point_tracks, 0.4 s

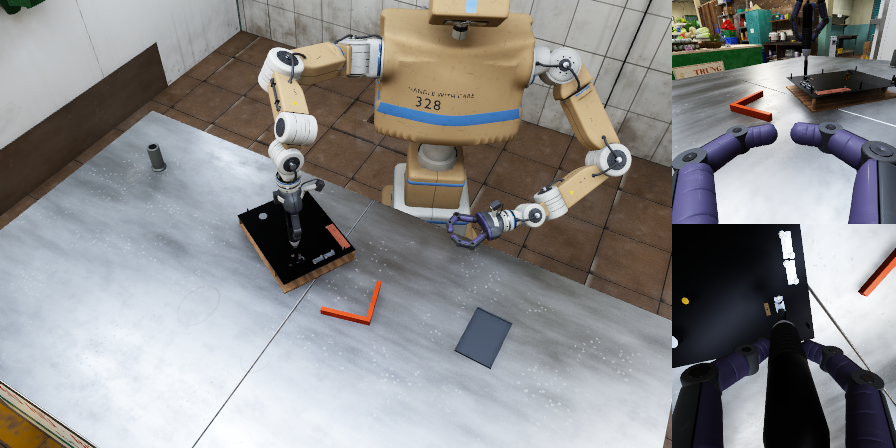R -108 12 1449, 2 71 71, 30 67 -68, 22, tips 0 -18 145, 0 21 146. L 302 28 1519, -96 22 -15, -26 -72 64, 9, tips 0 13 130, 0 -13 131. Base. Camera 1270, 0 -66 -75
0: (289.0, 192.9, 1.364)
1: (290.5, 222.2, 1.464)
2: (294.7, 233.4, 1.435)
3: (0.000, -0.018, 0.145)
4: (0.000, 0.021, 0.146)
10: (489.4, 223.7, 1.536)
11: (445.8, 229.6, 1.528)
12: (450.1, 237.7, 1.510)
13: (0.000, 0.013, 0.130)
14: (0.000, -0.013, 0.131)
base: (0.000, 0.000, 0.000)

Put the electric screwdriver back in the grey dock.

0: (289.4, 192.9, 1.365)
1: (291.8, 224.2, 1.459)
2: (293.8, 231.5, 1.441)
3: (0.000, 0.009, 0.132)
4: (0.000, -0.020, 0.122)
10: (489.4, 223.8, 1.536)
11: (445.8, 229.6, 1.528)
12: (450.0, 237.7, 1.510)
